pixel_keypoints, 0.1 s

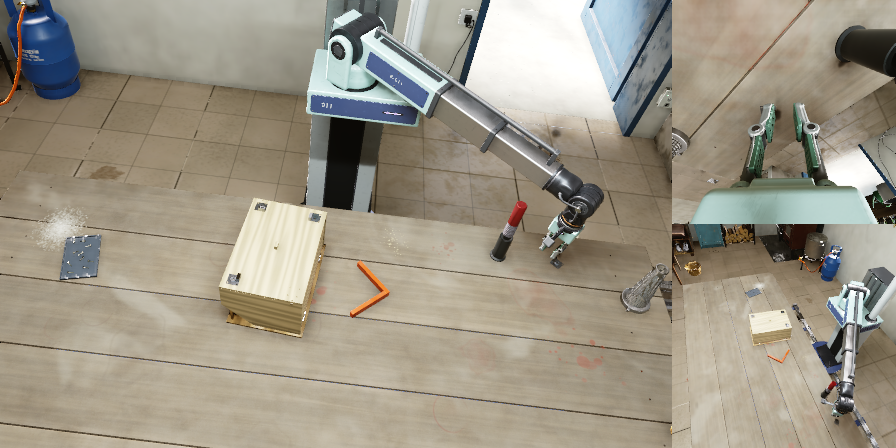R 621 74 1668, -11 59 80, -69 -62 36, 24. Base. Camera 1339, 8 -65 -75

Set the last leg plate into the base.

R735500525725547519712532521
